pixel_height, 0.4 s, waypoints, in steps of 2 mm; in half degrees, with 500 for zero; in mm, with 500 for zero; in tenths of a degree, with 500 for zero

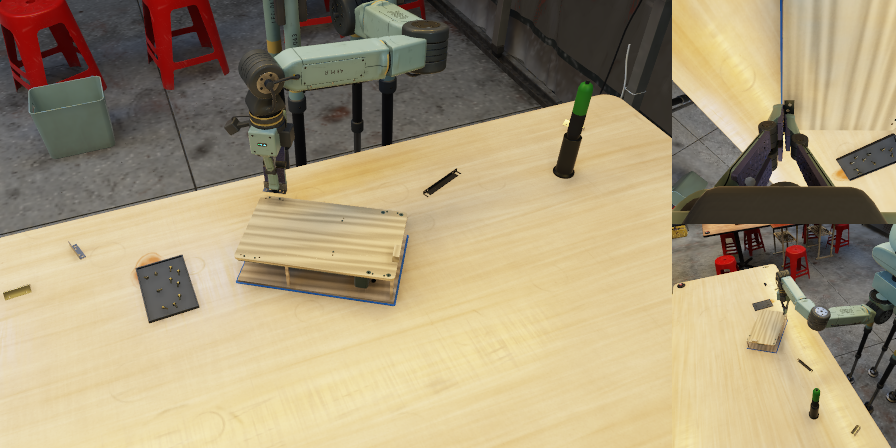R -149 841 1035, 0 100 0, -21 0 -98, 0. Base. Camera 1713, -2 68 73, 100 3 0

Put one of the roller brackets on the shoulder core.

R274186427500500500499
